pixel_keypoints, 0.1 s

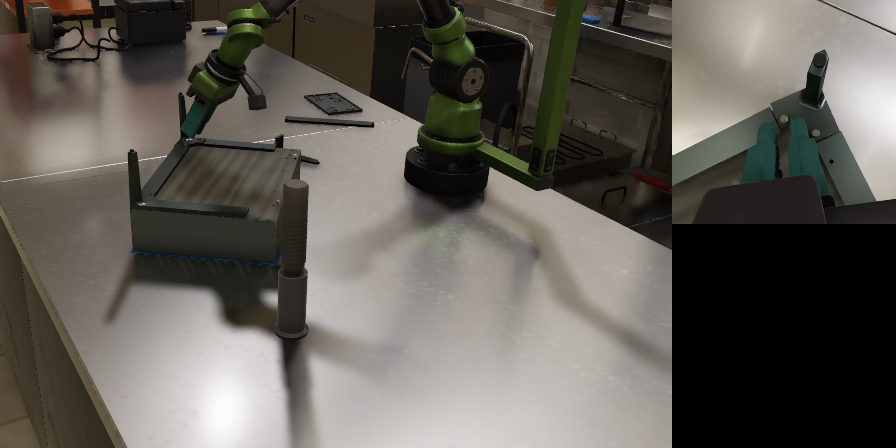R -262 -178 1410, -50 69 53, 36 -39 85, 12. Camera 604, 5 -89 -44

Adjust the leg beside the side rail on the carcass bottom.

R382253495350340490367331501
